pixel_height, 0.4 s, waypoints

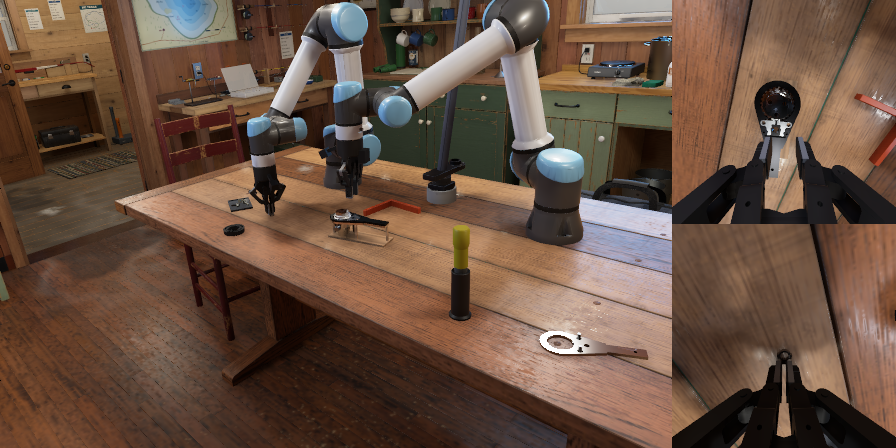R -272 609 1663, 0 100 0, -91 0 -42, 4. L 8 490 1448, -2 100 1, 46 0 89, 27. Camera 641, -3 38 92, 100 8 0

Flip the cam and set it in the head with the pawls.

R268192082502496493496 L336180170501474539500
